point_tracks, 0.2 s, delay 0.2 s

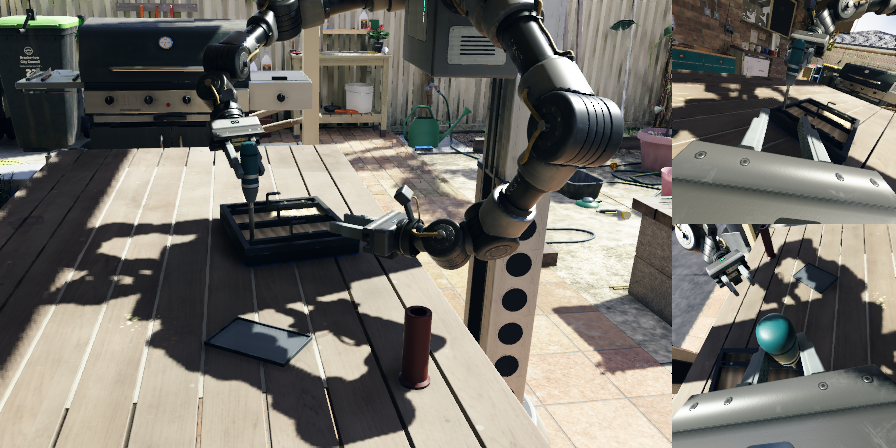R -175 -109 1317, 39 83 -40, -86 17 -49, 36. L 13 -1 1211, -85 -17 50, 53 -29 80, 40. Base. Camera 543, 2 -94 -34
0: (229.4, 123.7, 1.364)
1: (261.3, 167.4, 1.330)
2: (235.9, 171.0, 1.303)
10: (400.0, 234.1, 1.152)
11: (350.4, 217.9, 1.236)
12: (333.7, 227.2, 1.187)
base: (0.000, 0.000, 0.000)

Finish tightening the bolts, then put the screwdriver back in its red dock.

0: (229.0, 125.1, 1.365)
1: (258.8, 169.1, 1.329)
2: (237.7, 172.1, 1.306)
10: (399.8, 234.2, 1.152)
11: (350.2, 217.9, 1.235)
12: (333.4, 227.2, 1.187)
